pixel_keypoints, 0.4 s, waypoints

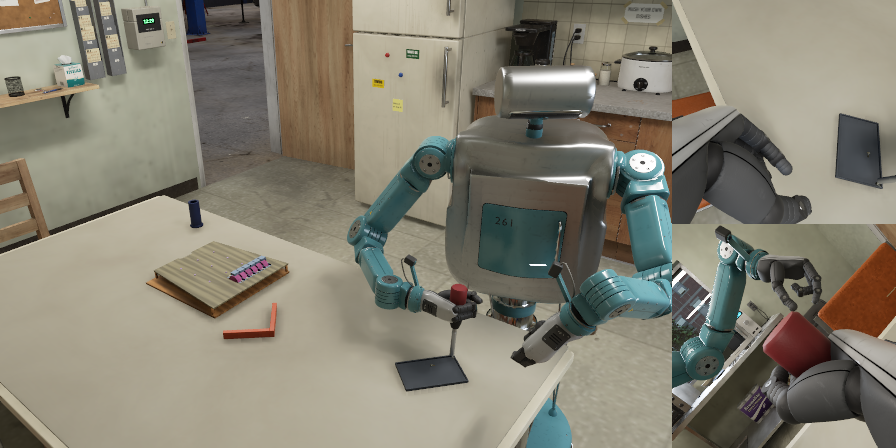R 339 183 1340, 98 -9 16, 18 46 -87, 0, tips 34 65 102, 20 39 66, 5 39 65. L 372 244 1145, -7 30 95, 65 -71 27, 14, tips 15 -26 124, 15 -68 125, 7 -44 74. Base. Camera 899, -3 -90 -43

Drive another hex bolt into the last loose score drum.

R594629503642616503645623503t500501500i501509492m501508493 L710671500688673499680688501t500500500i500500500m500500500
